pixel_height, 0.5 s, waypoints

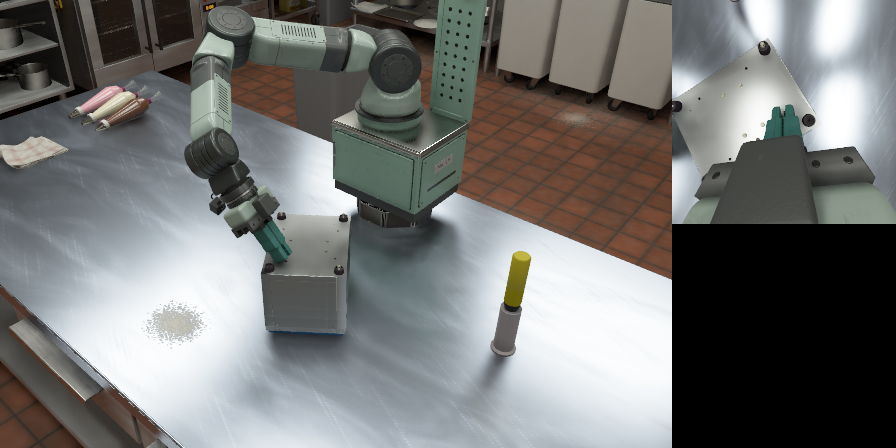R -102 722 955, 53 81 -25, -43 0 -90, 6. Camera 892, 0 57 82, 100 0 0

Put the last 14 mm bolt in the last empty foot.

R280252170500500501515
